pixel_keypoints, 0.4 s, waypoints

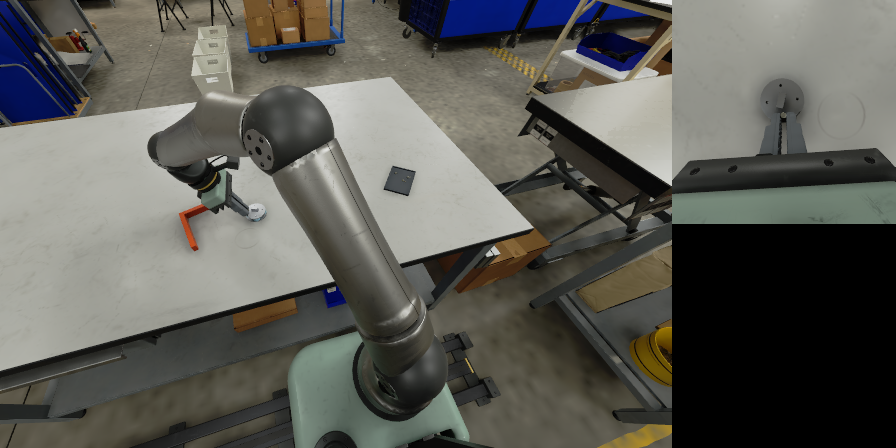R -254 -39 680, 36 49 80, 23 78 -58, 6. Base. Camera 548, 0 -60 -80

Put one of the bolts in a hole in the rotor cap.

R374437500407469506407486494 B500500500
